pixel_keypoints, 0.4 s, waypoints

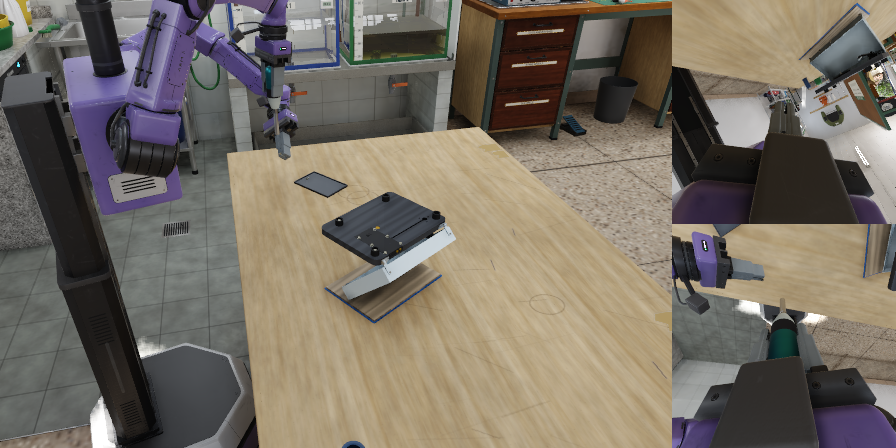R -158 -335 1322, -6 87 50, 58 44 -69, 35. L -145 -198 1495, 16 88 -45, 77 -39 -50, 2. Base. Camera 827, -1 -84 -55

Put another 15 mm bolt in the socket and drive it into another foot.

R436222499434296491438299509 L438348492445385476440387469 B500500500
